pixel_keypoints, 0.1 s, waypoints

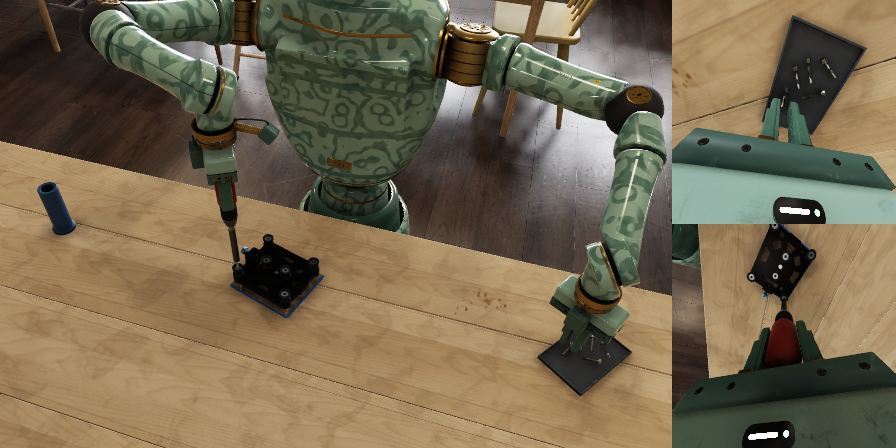R -189 -49 1004, -1 71 71, 22 69 -69, 34. L 422 209 1045, -1 71 71, 66 53 -52, 12. Base. Camera 917, 2 -71 -71

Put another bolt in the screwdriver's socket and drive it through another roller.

R382380508391457495391468519 B500500500
